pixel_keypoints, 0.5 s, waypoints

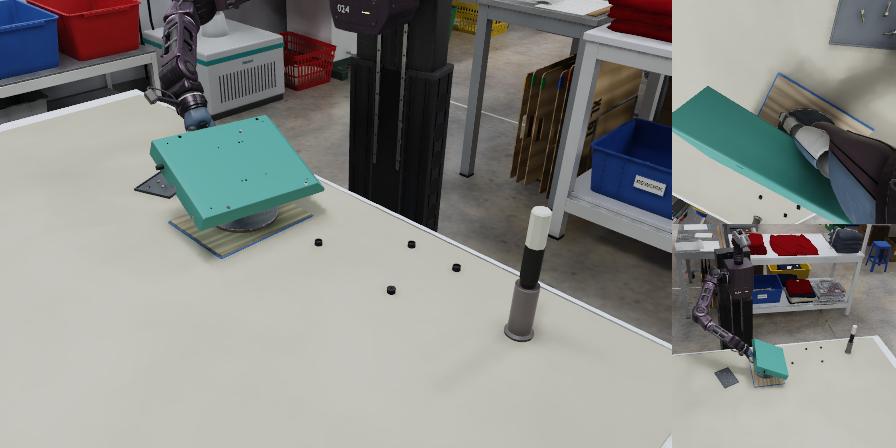R -245 -134 1305, 52 52 -67, 0 79 61, 0, tips 53 81 67, 19 36 49, 4 38 47, -11 37 45, -24 39 45. Base. Camera 705, 1 -86 -51

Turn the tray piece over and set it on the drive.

R349385522371412521372425520t501499500i500501498m500501498r500501498l500500500 B500500500
